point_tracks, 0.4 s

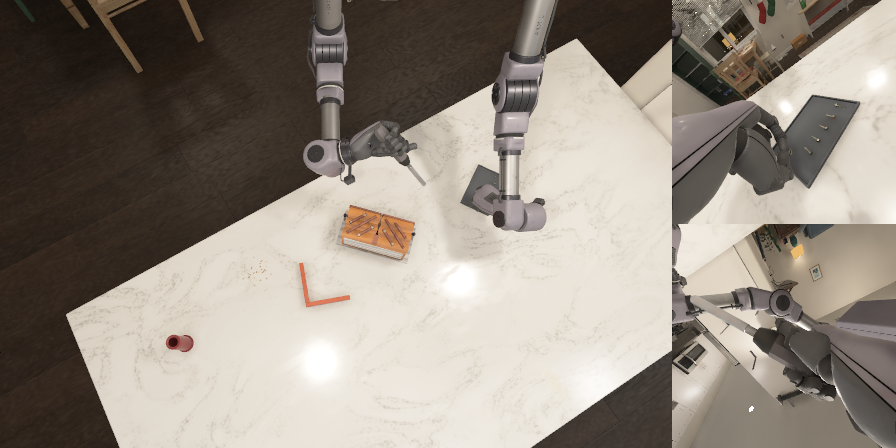R 169 -161 1028, 70 38 -60, 60 -77 21, 0, tips 64 97 78, 20 32 76, 5 29 63, -10 28 59, -27 40 71. L 450 -63 1401, -1 23 97, 59 79 -18, 0, tips 16 -40 107, 21 -52 108, 5 -44 67, -12 -41 60, -27 -39 54. Base. Camera 1358, 0 -29 -96
0: (370.0, 137.8, 1.100)
1: (407.2, 155.3, 1.026)
2: (412.2, 148.8, 1.030)
3: (0.064, 0.097, 0.078)
4: (0.020, 0.032, 0.076)
5: (0.005, 0.029, 0.063)
6: (-0.010, 0.028, 0.059)
7: (-0.027, 0.040, 0.071)
10: (494.8, 190.9, 1.284)
11: (483.0, 205.2, 1.399)
12: (478.9, 200.2, 1.403)
13: (0.016, -0.040, 0.107)
14: (0.021, -0.052, 0.108)
15: (0.005, -0.044, 0.067)
16: (-0.012, -0.041, 0.060)
17: (-0.027, -0.039, 0.054)
base: (0.000, 0.000, 0.000)

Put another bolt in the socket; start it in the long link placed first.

0: (370.1, 137.7, 1.100)
1: (407.3, 155.4, 1.026)
2: (412.3, 148.9, 1.030)
3: (0.065, 0.095, 0.080)
4: (0.020, 0.033, 0.071)
5: (0.005, 0.031, 0.059)
6: (-0.010, 0.029, 0.056)
7: (-0.028, 0.040, 0.070)
10: (494.8, 199.4, 1.232)
11: (478.0, 203.7, 1.352)
12: (472.7, 199.9, 1.350)
13: (0.018, -0.044, 0.106)
14: (0.021, -0.049, 0.107)
17: (-0.027, -0.038, 0.054)
